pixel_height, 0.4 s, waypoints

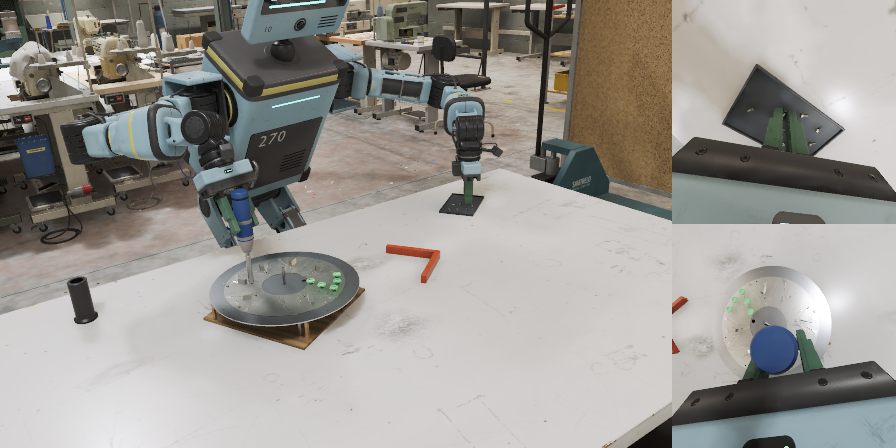R -211 458 1101, 34 86 -38, -74 0 -67, 34. L 343 629 1606, 1 100 -1, -2 -1 -100, 6. Base. Camera 645, -2 39 92, 100 6 0

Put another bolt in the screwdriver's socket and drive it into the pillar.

R243225182501500500466 L467198016500500500501 B500500500
